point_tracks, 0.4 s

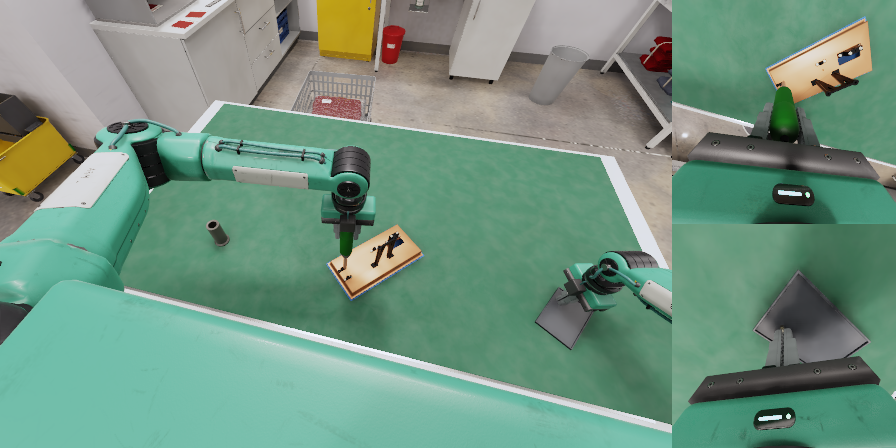R 636 213 776, 0 57 82, 2 82 -57, 2. L 26 23 667, 0 55 83, 100 5 -4, 33. Base. Camera 774, 0 -57 -82
0: (594.9, 282.1, 0.677)
1: (560.1, 295.4, 0.782)
2: (563.9, 302.9, 0.769)
10: (347.6, 202.0, 0.567)
11: (356.9, 233.2, 0.666)
12: (334.9, 232.0, 0.668)
base: (0.000, 0.000, 0.000)

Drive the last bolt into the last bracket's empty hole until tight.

0: (594.8, 282.1, 0.677)
1: (560.2, 295.6, 0.782)
2: (563.7, 302.6, 0.770)
10: (347.1, 202.3, 0.567)
11: (354.5, 233.2, 0.666)
12: (336.4, 232.3, 0.668)
